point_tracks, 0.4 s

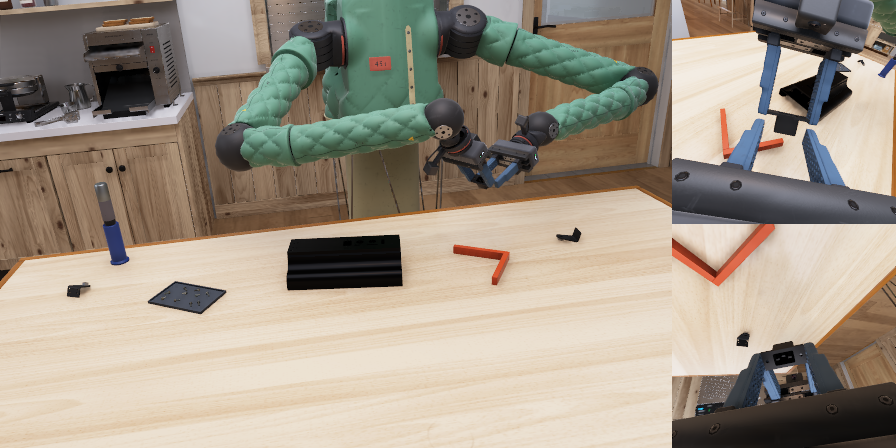R 340 -108 1337, 54 55 63, -60 -28 75, 48. L 368 -108 1358, -70 63 -33, -60 -28 75, 46. Base. Camera 635, -8 -92 -39
0: (458.6, 144.7, 1.261)
1: (490.4, 180.4, 1.311)
2: (467.7, 174.2, 1.362)
10: (518.0, 148.8, 1.398)
11: (477.4, 175.3, 1.383)
12: (499.6, 181.3, 1.333)
base: (0.000, 0.000, 0.000)

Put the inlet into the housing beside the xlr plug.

0: (458.2, 143.9, 1.259)
1: (488.4, 179.2, 1.314)
2: (469.0, 174.0, 1.357)
10: (531.2, 140.3, 1.410)
11: (491.7, 167.8, 1.396)
12: (514.7, 174.3, 1.349)
